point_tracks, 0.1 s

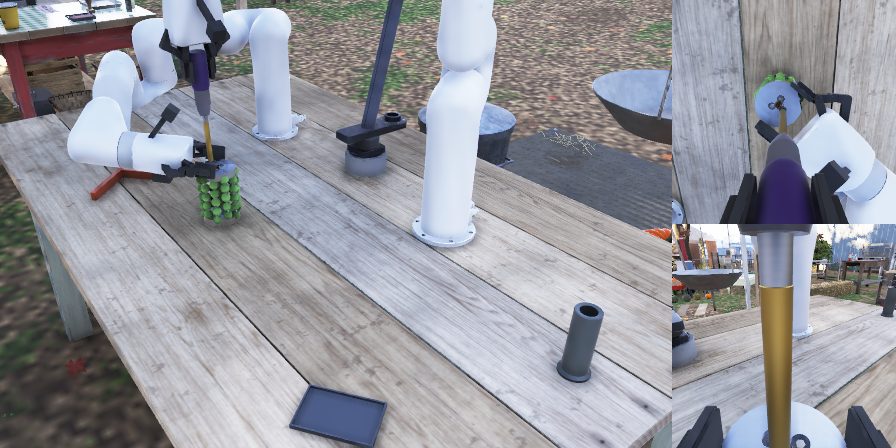R -249 -126 1234, 99 13 0, -7 51 -86, 76. L -255 -292 1139, 0 86 51, -81 30 -50, 34. Camera 644, 0 -86 -51
0: (151.7, 152.5, 1.234)
1: (216.4, 150.8, 1.275)
2: (204.9, 170.8, 1.193)
10: (189.6, -1.9, 1.079)
11: (183.9, 68.4, 1.126)
12: (211.0, 63.4, 1.153)

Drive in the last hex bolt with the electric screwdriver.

0: (151.7, 152.4, 1.234)
1: (215.6, 152.3, 1.268)
2: (206.0, 169.0, 1.199)
10: (189.8, -1.9, 1.079)
11: (188.1, 67.6, 1.130)
12: (207.1, 64.1, 1.149)
